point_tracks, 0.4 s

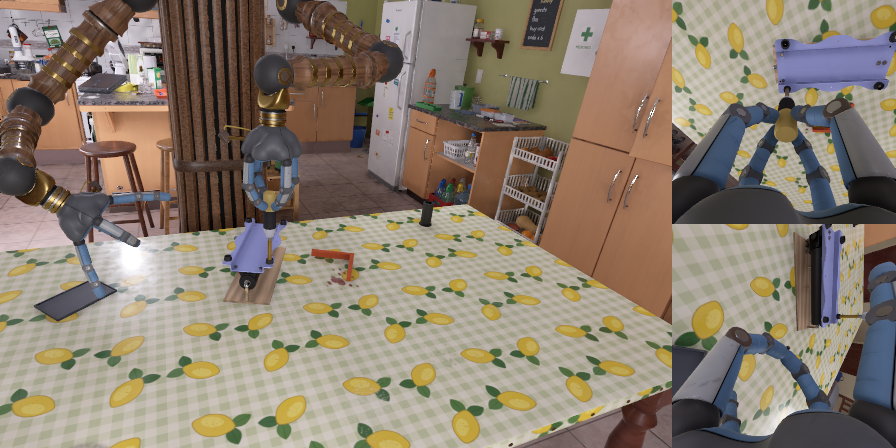R -482 50 1011, 67 53 51, 59 3 -80, 0, tips 0 -8 162, 135 0 166, 0 7 162, -136 0 166. L -151 -51 974, -7 92 38, -64 -33 69, 24, tips 0 27 177, 21 -1 177, 0 -16 177, -20 -1 178. Base. Camera 1394, 6 -91 -42
0: (88.8, 217.0, 0.949)
1: (136.2, 243.3, 1.019)
2: (137.9, 243.9, 1.003)
3: (0.000, -0.008, 0.162)
4: (0.135, 0.000, 0.166)
5: (0.000, 0.007, 0.162)
6: (-0.136, 0.000, 0.166)
10: (271.2, 150.5, 0.929)
11: (265.5, 198.4, 0.989)
12: (275.5, 203.9, 0.959)
13: (0.000, 0.027, 0.177)
14: (0.021, -0.001, 0.177)
15: (0.000, -0.016, 0.177)
16: (-0.020, -0.001, 0.178)
base: (0.000, 0.000, 0.000)

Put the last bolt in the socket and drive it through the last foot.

0: (97.9, 215.2, 0.959)
1: (148.8, 235.0, 1.028)
2: (149.2, 237.0, 1.010)
3: (0.000, -0.007, 0.162)
5: (0.000, 0.006, 0.162)
6: (-0.136, 0.000, 0.165)
10: (271.6, 149.2, 0.927)
11: (267.6, 198.2, 0.982)
12: (274.2, 201.7, 0.962)
13: (-0.003, -0.008, 0.153)
14: (-0.015, 0.013, 0.151)
15: (0.001, 0.007, 0.162)
16: (0.018, 0.008, 0.150)
